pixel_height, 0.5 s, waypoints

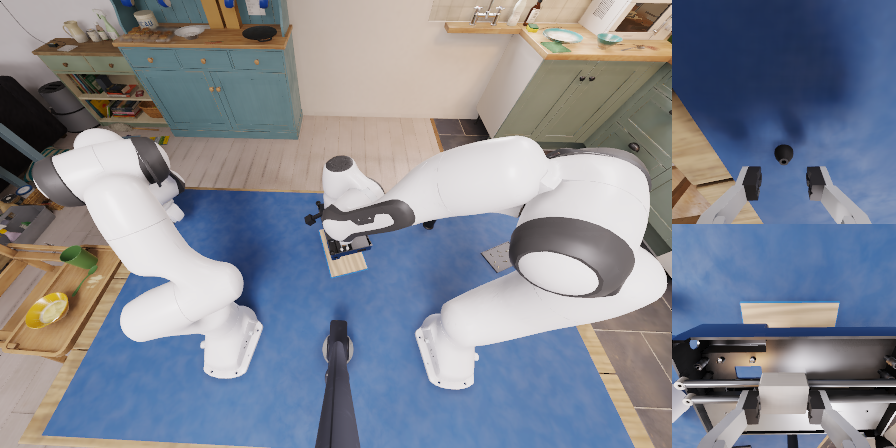R 7 685 451, 0 100 1, -25 -1 97, 38. L -744 865 607, 0 100 0, 95 0 -30, 38. Camera 901, 0 83 55, 100 0 0

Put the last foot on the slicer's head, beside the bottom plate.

R337225212500500500495 L169219022500500501500
